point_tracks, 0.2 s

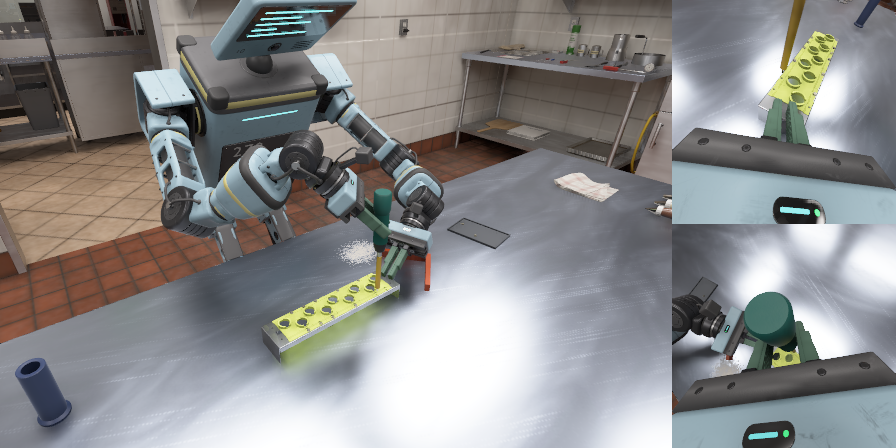R 91 4 778, 73 62 30, -6 49 -87, 29. L 119 108 912, -49 76 -42, -83 -27 48, 8. Base. Camera 601, 0 -87 -49
0: (336.8, 185.3, 0.742)
1: (381.5, 219.0, 0.799)
2: (382.6, 231.7, 0.756)
10: (409.4, 230.1, 0.962)
11: (382.0, 268.8, 0.919)
12: (393.1, 272.9, 0.905)
base: (0.000, 0.000, 0.000)

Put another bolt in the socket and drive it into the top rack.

0: (336.8, 185.0, 0.742)
1: (381.8, 222.5, 0.786)
2: (382.2, 227.6, 0.769)
10: (409.2, 231.1, 0.964)
11: (381.6, 269.9, 0.922)
12: (393.0, 274.2, 0.908)
